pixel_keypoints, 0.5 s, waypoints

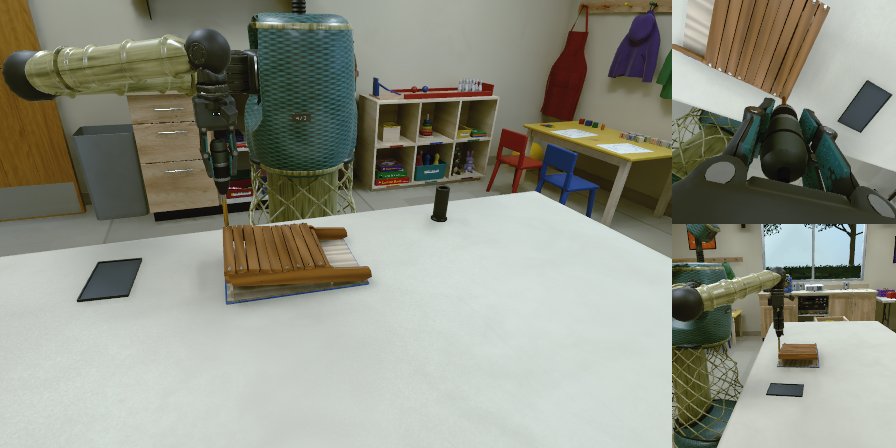R -256 -130 900, -2 90 44, -93 15 -35, 35. Base. Camera 517, 2 -89 -45

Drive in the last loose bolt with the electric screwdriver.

R378329501394408507376414495 B500500500
